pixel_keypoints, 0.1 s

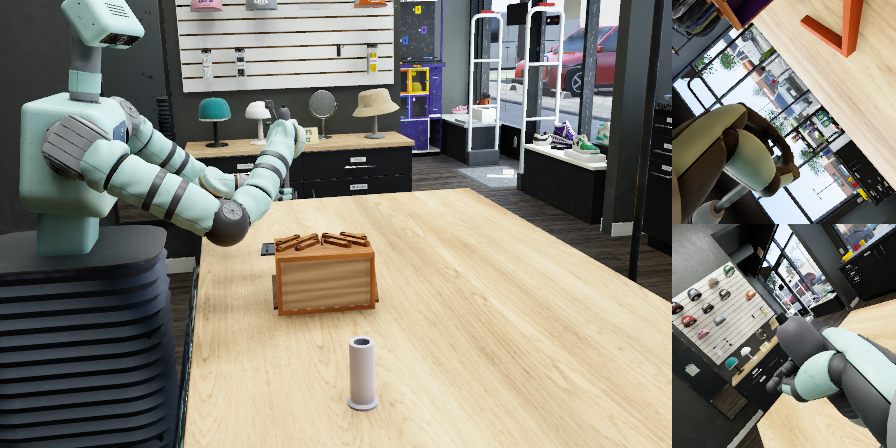R -163 -248 1640, -69 -15 71, 72 -22 66, 0, tips 11 45 98, 17 26 97, 5 35 64. L -120 -77 1653, 57 -7 82, -82 -14 55, 0, tips 15 -33 90, 16 -44 92, 6 -37 59. Base. Camera 543, -3 -96 -27

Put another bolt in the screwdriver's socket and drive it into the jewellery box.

R466355502431352500437351500t508513494i502489492m500501497 L421455500t500499500i500502499m500500500 B500500500
